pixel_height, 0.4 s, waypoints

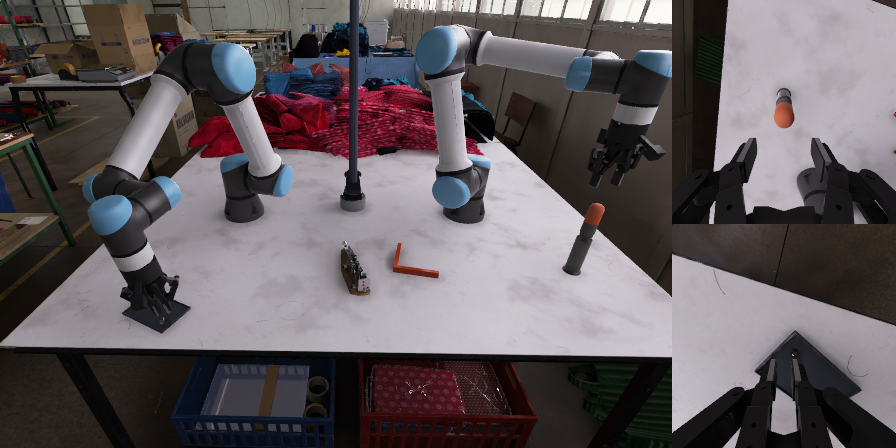R -437 620 647, 6 99 9, -96 8 -25, 15. L 691 392 851, 0 100 0, -97 0 -23, 60. Camera 686, -1 52 85, 100 1 0

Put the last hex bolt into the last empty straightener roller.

R154308060500504499500 L606178295
